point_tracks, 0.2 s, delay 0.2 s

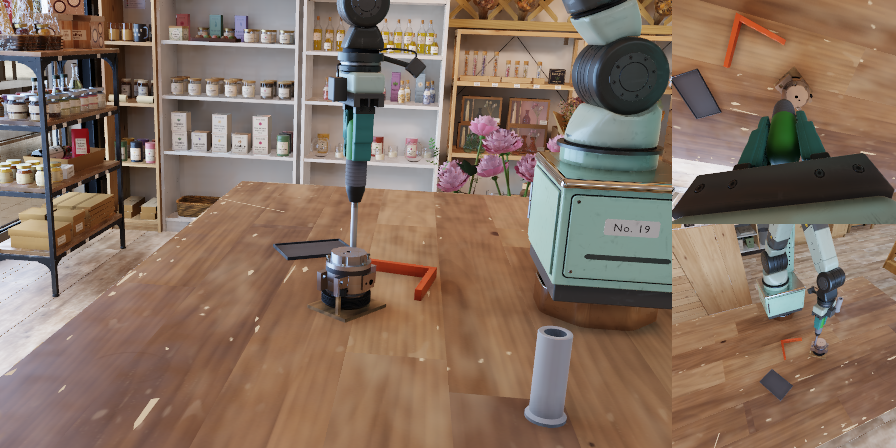R 33 -115 1131, -3 97 26, 29 25 -92, 33. Camera 430, 3 -97 -26
0: (359.1, 72.2, 1.100)
1: (350.7, 147.3, 1.155)
2: (361.5, 152.8, 1.106)

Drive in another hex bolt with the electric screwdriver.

0: (359.4, 67.6, 1.098)
1: (351.9, 143.4, 1.149)
2: (360.7, 147.8, 1.109)
